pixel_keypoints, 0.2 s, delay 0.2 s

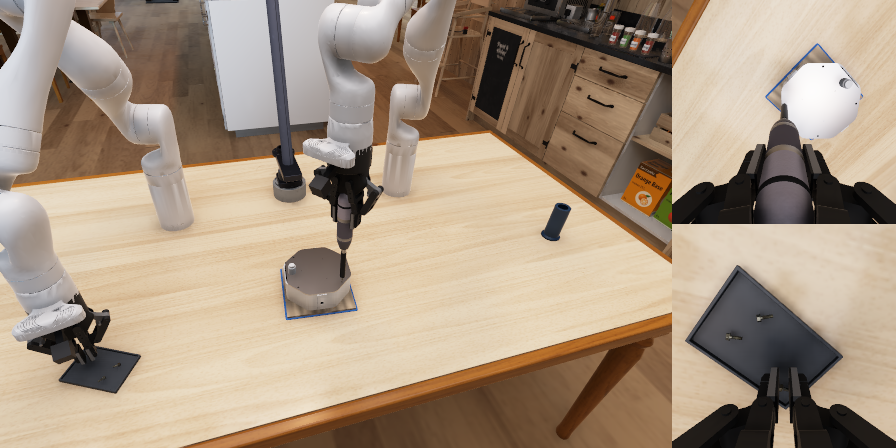R -464 233 729, -2 79 61, -87 29 -40, 8. L 19 -20 740, -3 80 60, -82 -36 44, 32. Camera 1438, 2 -79 -61

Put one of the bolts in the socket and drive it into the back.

R222623500259682501238693498 L512398503499478500519491505
